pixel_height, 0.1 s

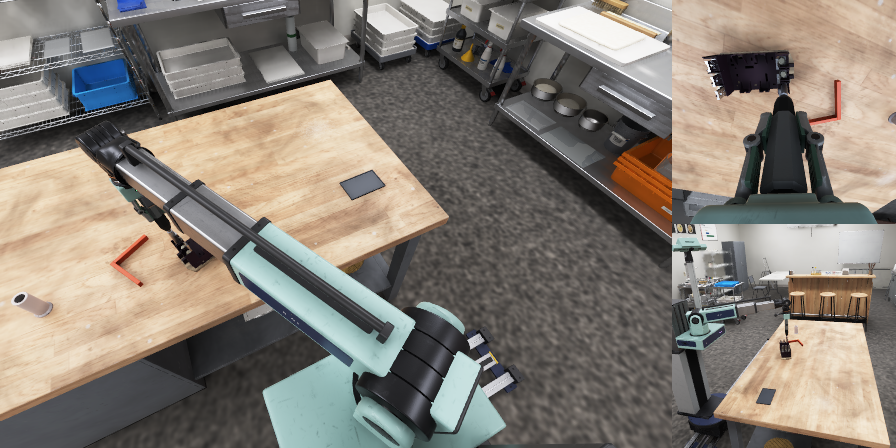R -480 665 510, -1 100 -1, -68 -1 -74, 29. Base. Camera 899, 0 82 58, 100 0 0

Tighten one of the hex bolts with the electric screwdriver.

R154210235500500500471 B500500500
